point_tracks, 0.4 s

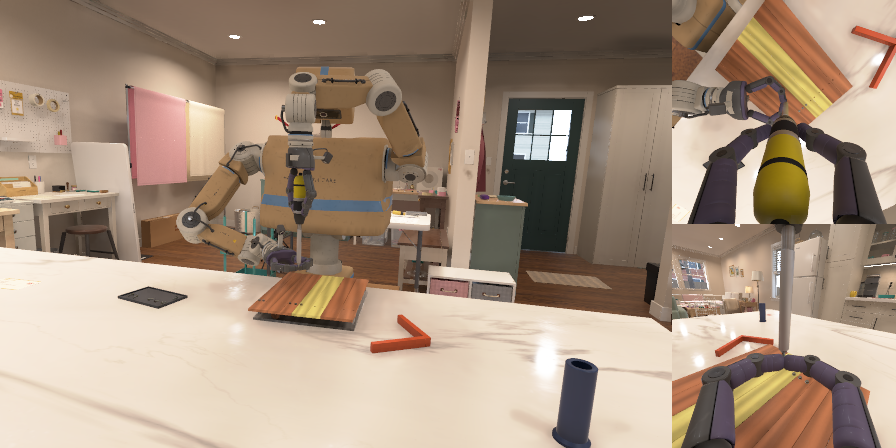R -91 110 996, 51 17 -84, -86 5 -51, 0, tips 0 -7 129, 0 6 129. L -87 -36 979, -3 98 19, 58 17 -79, 25, tips 0 21 145, 0 -20 146. Base. Camera 378, 4 -99 -16
0: (278.8, 255.9, 1.097)
1: (301.8, 267.2, 1.002)
2: (294.5, 268.0, 0.991)
3: (0.000, -0.007, 0.129)
4: (0.000, 0.006, 0.129)
10: (299.4, 158.0, 0.957)
11: (303.7, 209.5, 0.961)
12: (294.3, 206.9, 0.997)
13: (0.000, 0.021, 0.145)
14: (0.000, -0.020, 0.146)
base: (0.000, 0.000, 0.000)

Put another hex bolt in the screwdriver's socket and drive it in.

0: (278.8, 255.8, 1.097)
1: (301.8, 267.0, 1.002)
2: (294.5, 267.9, 0.991)
3: (0.000, -0.006, 0.129)
4: (0.000, 0.001, 0.127)
10: (299.3, 157.8, 0.956)
11: (302.4, 208.8, 0.968)
12: (295.2, 207.2, 0.990)
13: (0.000, -0.001, 0.135)
14: (0.000, 0.013, 0.130)
